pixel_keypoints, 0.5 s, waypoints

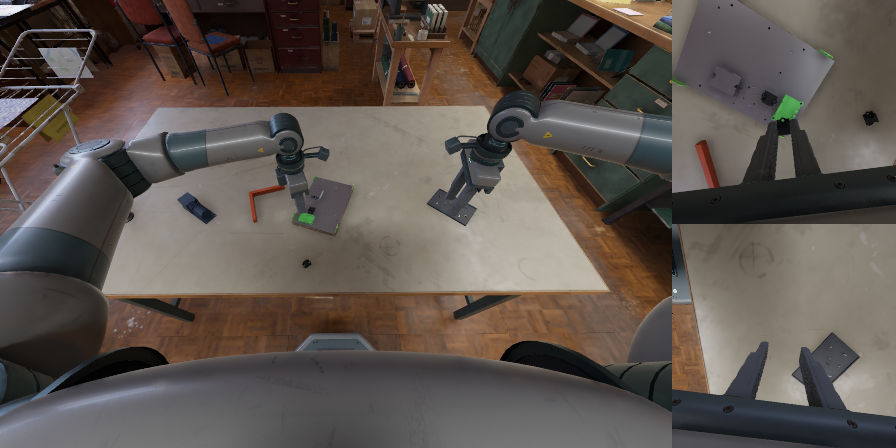R 327 -58 633, -1 55 84, 16 -83 54, 46. L -114 -56 714, -1 55 83, 33 79 -52, 18. Base. Head -1 56. Camera 646, 0 -55 -84

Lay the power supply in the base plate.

R636421500 L469417538476461541469455525 B500500500 E499500
